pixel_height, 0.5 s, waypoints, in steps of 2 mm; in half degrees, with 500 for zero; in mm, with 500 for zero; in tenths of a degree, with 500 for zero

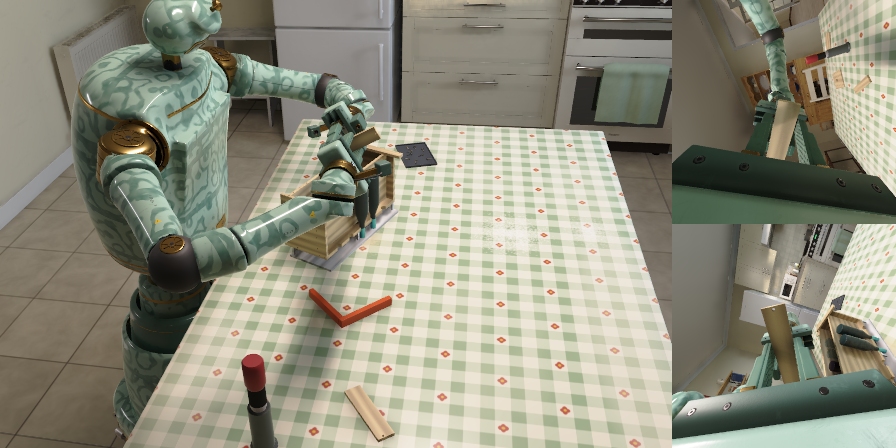R 10 610 1248, 20 0 98, 49 87 -10, 28. L -22 631 1274, -19 0 -98, 49 86 -10, 33. Base. Camera 1723, -2 54 84, 100 4 0

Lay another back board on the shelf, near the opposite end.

R352145556500500500497 L336149546500500500509 B500500500
